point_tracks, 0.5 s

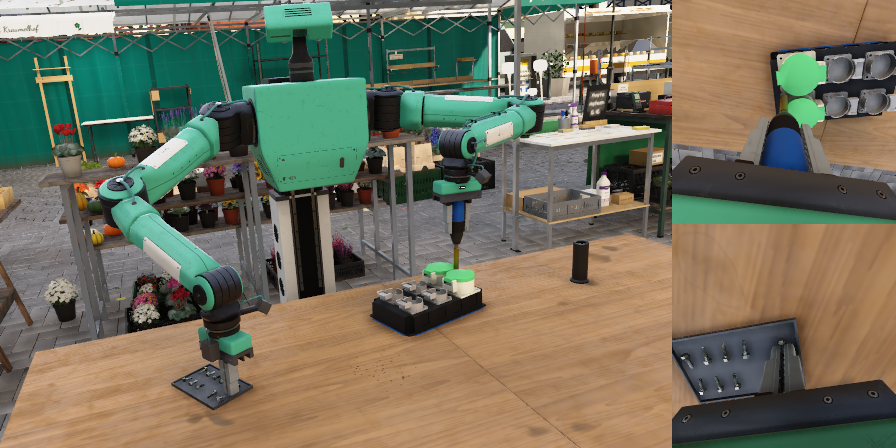R -206 319 1104, 7 96 26, 73 13 -67, 3. L 302 8 1409, 5 96 27, -95 13 -29, 36. Base. Camera 600, -7 -96 -27
0: (222.6, 330.0, 1.072)
1: (226.7, 383.9, 1.112)
2: (233.7, 387.7, 1.096)
10: (456.1, 179.3, 1.376)
11: (445.8, 227.8, 1.401)
12: (465.5, 224.9, 1.417)
base: (0.000, 0.000, 0.000)

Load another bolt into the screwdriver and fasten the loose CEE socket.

0: (222.4, 330.4, 1.073)
1: (226.9, 384.5, 1.111)
2: (233.1, 387.8, 1.098)
10: (456.2, 183.6, 1.379)
11: (452.3, 231.1, 1.409)
12: (459.4, 230.0, 1.415)
